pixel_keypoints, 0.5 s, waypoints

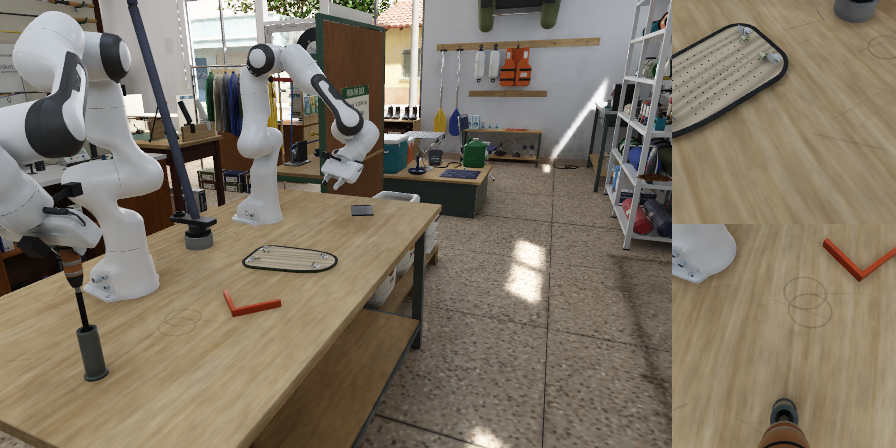R -518 47 882, 16 60 78, 97 6 -24, 33. L -21 -150 1730, -59 79 -15, -54 -25 80, 60. Camera 605, -2 -95 -32

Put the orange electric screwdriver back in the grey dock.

R198519522230571518247573521 L512403500488437500499442500
